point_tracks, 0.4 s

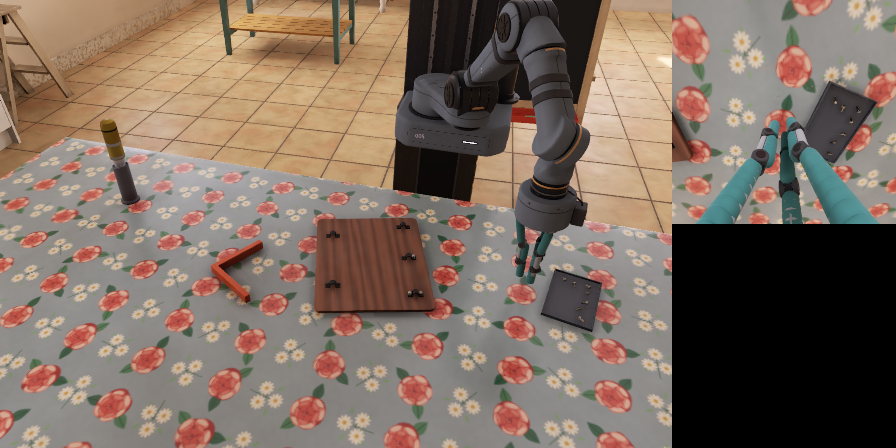R 393 99 1052, 3 81 59, 81 -36 46, 14. Base. Camera 766, -1 -80 -60
0: (538.7, 224.1, 0.981)
1: (521.6, 274.9, 1.044)
2: (532.4, 268.1, 1.059)
base: (0.000, 0.000, 0.000)

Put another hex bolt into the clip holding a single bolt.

0: (584.0, 235.2, 0.956)
1: (563.1, 284.4, 1.024)
2: (580.1, 282.6, 1.025)
